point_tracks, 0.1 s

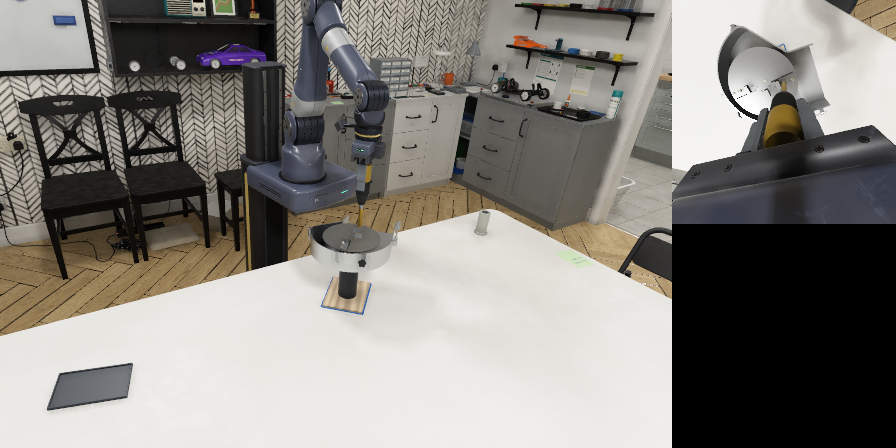R 71 -107 1175, -6 88 46, 34 -42 84, 36. Base. Camera 776, 5 -88 -46
0: (366.5, 137.4, 1.119)
1: (359.2, 185.8, 1.151)
2: (365.4, 178.5, 1.198)
base: (0.000, 0.000, 0.000)

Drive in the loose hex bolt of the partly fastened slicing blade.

0: (366.6, 138.3, 1.120)
1: (361.3, 184.2, 1.167)
2: (363.6, 181.6, 1.184)
